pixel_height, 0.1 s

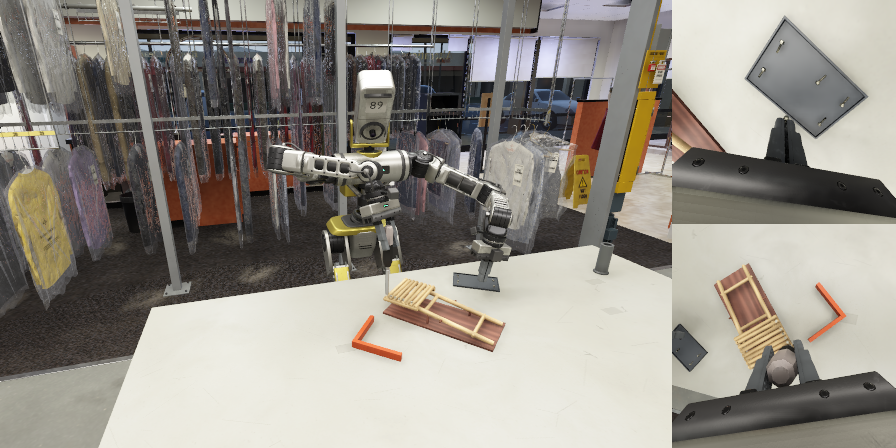R 143 402 950, 25 92 -30, -78 0 -63, 27. L 469 583 1085, -16 99 -3, 97 17 16, 2. Base. Camera 630, -1 34 94, 100 2 0

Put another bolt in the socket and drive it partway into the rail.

R389245224500500500473 L473277057504472517501 B500500500
